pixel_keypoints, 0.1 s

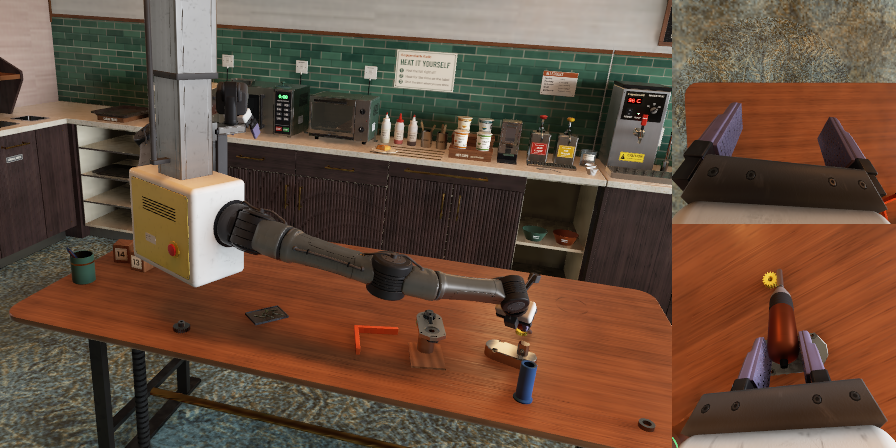R 508 271 1591, 33 54 77, 82 23 -52, 36. L -352 -357 2205, 20 62 76, 90 19 -39, 94. Base. Camera 867, 6 -94 -33

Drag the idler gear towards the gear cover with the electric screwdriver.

R676614501675640496682643508 L398325500
